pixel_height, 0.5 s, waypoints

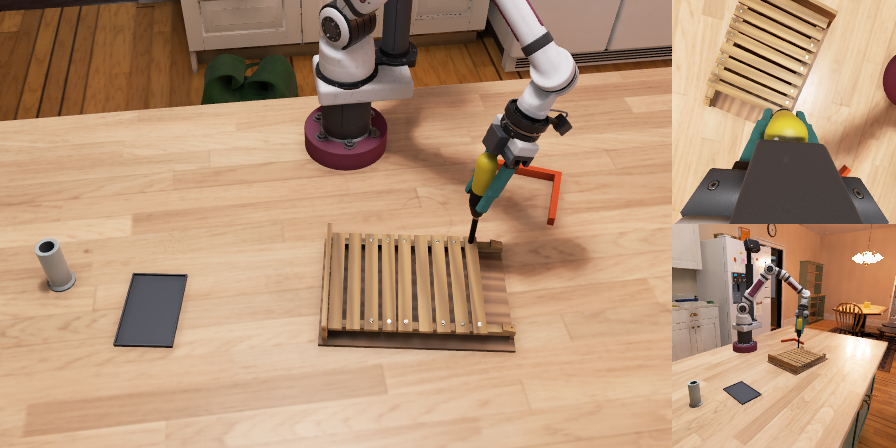R 235 842 837, -32 94 -9, -28 0 96, 34. Camera 995, 0 74 68, 100 0 0

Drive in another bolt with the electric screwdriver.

R476197149500500500490
